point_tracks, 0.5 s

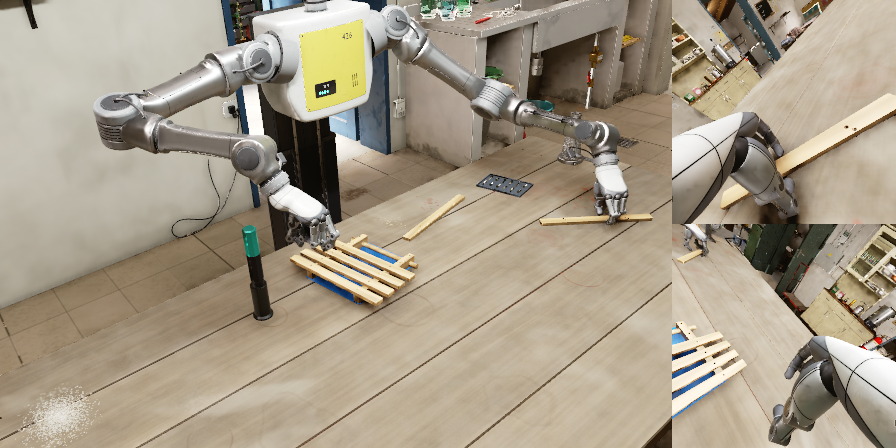R -49 50 1270, 7 86 50, 89 17 -43, 26, tips 15 21 122, 17 79 124, 7 47 80, -11 43 71. L 746 -13 1659, 7 89 45, -5 -45 89, 22, tips 15 -24 122, 17 -77 124, 7 -47 80, -11 -43 71. Base. Camera 876, -7 -86 -50
0: (306.5, 196.3, 1.211)
1: (302.7, 244.2, 1.280)
2: (321.4, 248.3, 1.261)
3: (0.015, 0.021, 0.122)
4: (0.017, 0.079, 0.124)
5: (0.007, 0.047, 0.080)
6: (-0.011, 0.043, 0.071)
10: (608.6, 178.6, 1.605)
11: (599.6, 215.2, 1.678)
12: (606.3, 221.8, 1.640)
13: (0.015, -0.024, 0.122)
14: (0.017, -0.077, 0.124)
15: (0.007, -0.047, 0.080)
16: (-0.011, -0.043, 0.071)
base: (0.000, 0.000, 0.000)

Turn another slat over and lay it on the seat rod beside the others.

0: (306.7, 196.4, 1.210)
1: (302.9, 244.3, 1.280)
2: (321.5, 248.3, 1.260)
3: (0.014, 0.021, 0.122)
4: (0.017, 0.080, 0.124)
10: (608.2, 179.7, 1.607)
11: (599.9, 217.0, 1.675)
12: (605.0, 222.0, 1.646)
13: (0.016, -0.031, 0.122)
14: (0.018, -0.068, 0.124)
16: (-0.011, -0.044, 0.070)
